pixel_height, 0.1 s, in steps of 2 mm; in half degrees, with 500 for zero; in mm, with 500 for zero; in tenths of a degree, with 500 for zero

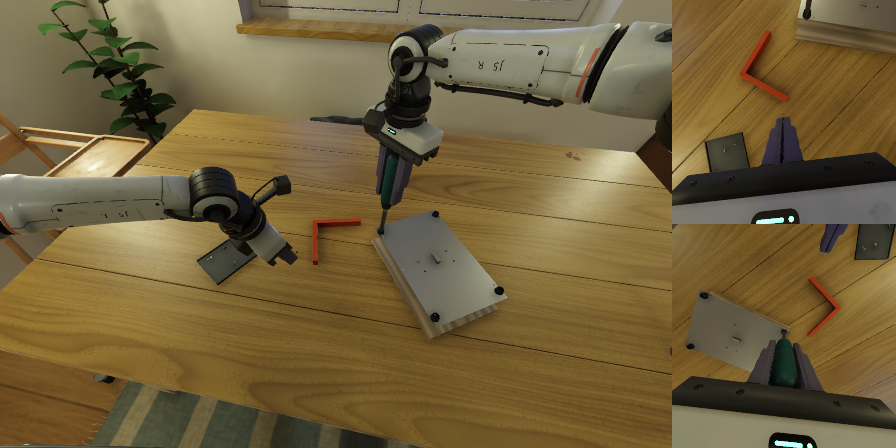R 110 395 423, 0 100 1, -62 -1 79, 31. L -102 508 340, 26 94 23, 66 0 -75, 2. Base. Camera 1346, 0 76 65, 100 0 0

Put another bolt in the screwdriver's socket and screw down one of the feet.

R387194473499500500470 L296258419508513489499 B500500500
